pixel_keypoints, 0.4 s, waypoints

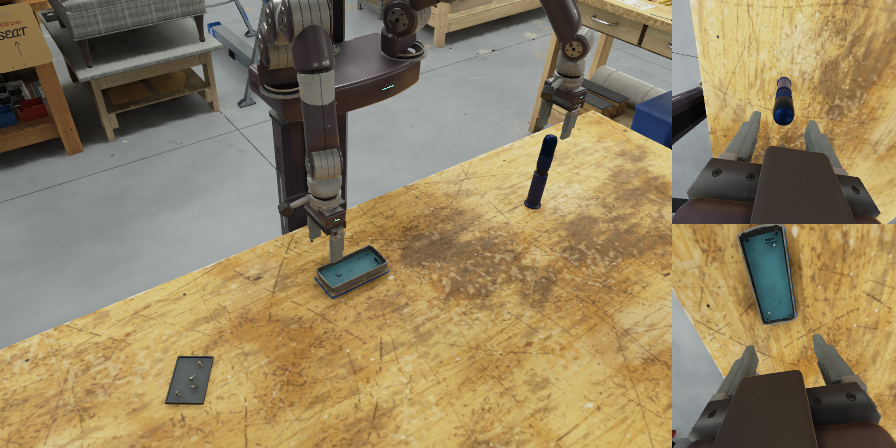R -24 47 1266, 0 76 65, 54 55 -64, 80. L 566 -250 1454, 1 76 65, 53 54 -65, 64. Base. Camera 1767, 0 -76 -65

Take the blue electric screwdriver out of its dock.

R488468500477511500500549500 L718341544717409546698391537 B500500500
